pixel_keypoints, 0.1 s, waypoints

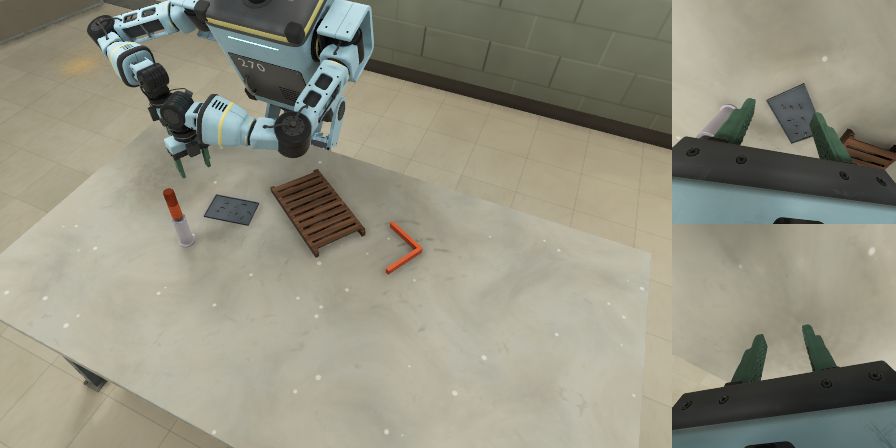R -539 -295 1572, 4 68 73, 50 62 -61, 46. L -417 -166 1407, -1 65 76, 80 -45 40, 70. Base. Camera 1118, 0 -65 -76

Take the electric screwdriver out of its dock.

R326319500334359500340374500 L338371446365418442332425457 B500500500
